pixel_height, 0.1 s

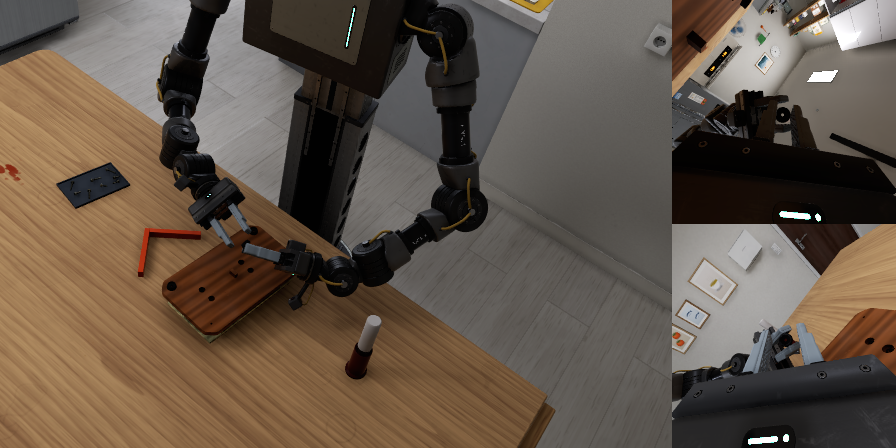R -29 1052 900, 54 2 -84, -68 59 -43, 35. L 0 1073 881, -97 -23 4, 16 -78 -61, 20. Base. Camera 1250, 13 73 67, 99 -17 0

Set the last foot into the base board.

R238235196500500500500 L248249177500500500492 B500500500
